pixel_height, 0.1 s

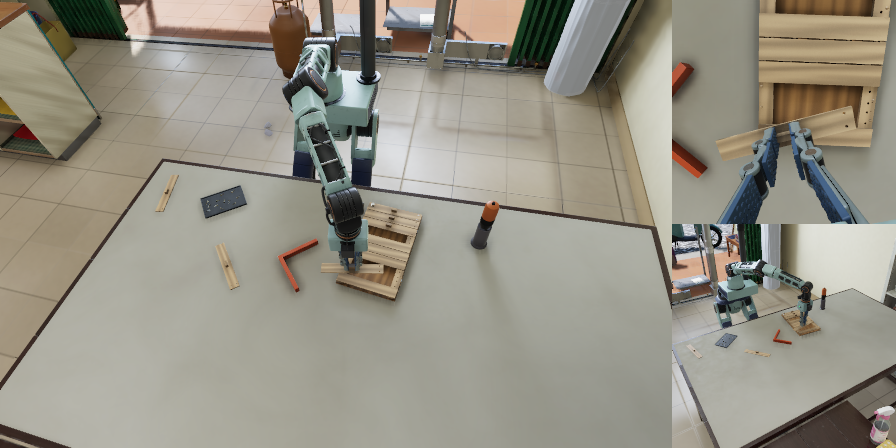R -29 941 568, 1 100 7, 100 0 -7, 17. Base. Camera 1025, -6 80 60, 100 8 0

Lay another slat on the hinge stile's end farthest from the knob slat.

R364263080500523500494 B500500500
